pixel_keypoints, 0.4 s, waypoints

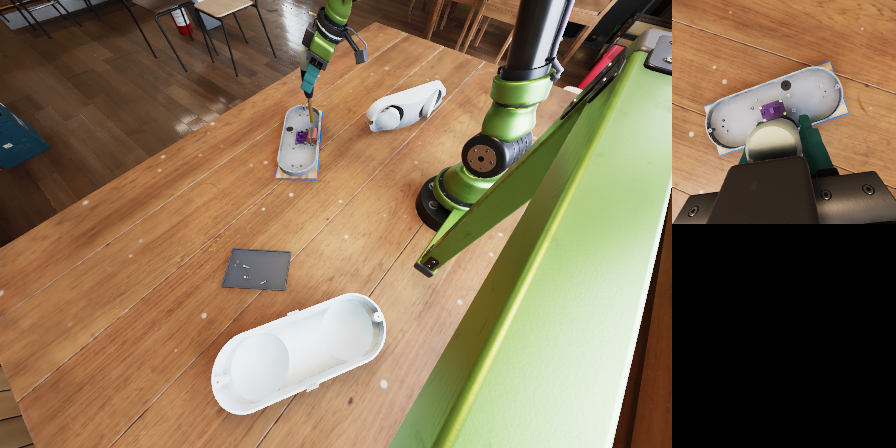R -72 -380 597, -45 35 82, 18 -87 47, 34. Camera 527, 0 -47 -88

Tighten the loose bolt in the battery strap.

R491232537472300545473294518
